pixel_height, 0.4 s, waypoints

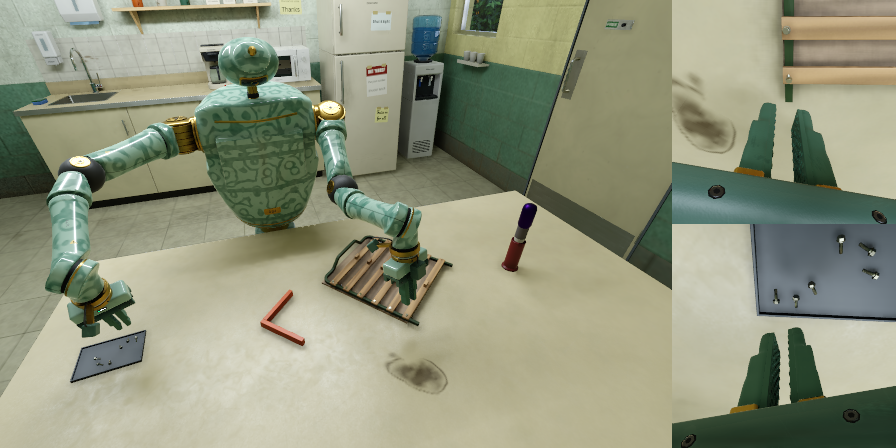R -547 621 525, -7 97 25, -82 9 -57, 9. L 161 599 565, 13 98 -14, 75 -1 67, 15. Base. Camera 692, -2 55 83, 100 3 0

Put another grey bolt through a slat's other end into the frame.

R119330043500500500501 L409289118500500500500 B500500500
